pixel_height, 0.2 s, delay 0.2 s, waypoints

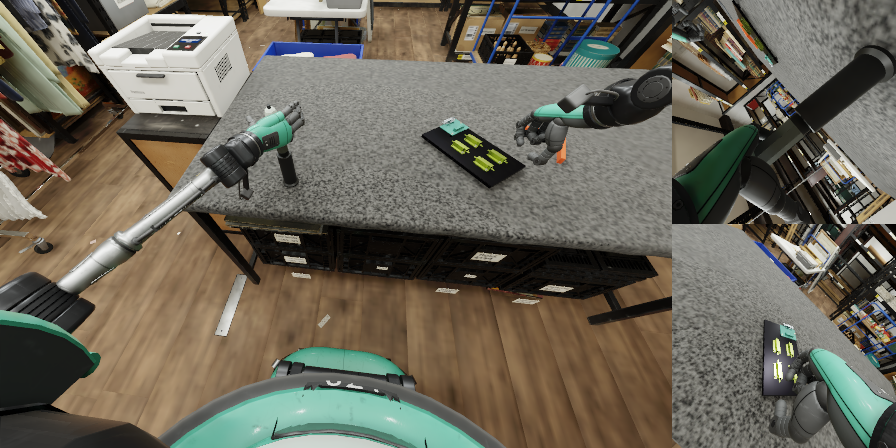R 408 346 412, 0 100 0, -7 1 100, 17, tips 17 25 107, 17 69 108, 7 44 74, -10 40 66, -22 39 60. L -161 337 544, -23 5 97, -97 -10 -23, 96, tips 15 12 123, 21 -102 126, 4 -106 125, -12 -107 122, -28 -103 103. Base. Camera 509, -1 83 55, 100 1 0

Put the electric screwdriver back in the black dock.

R523152163500500500501t500500500i500500500m500500500r500500500l500500500 L276132173500499500500t500500500i500496498m500500500r500500500l500498499 B500500500
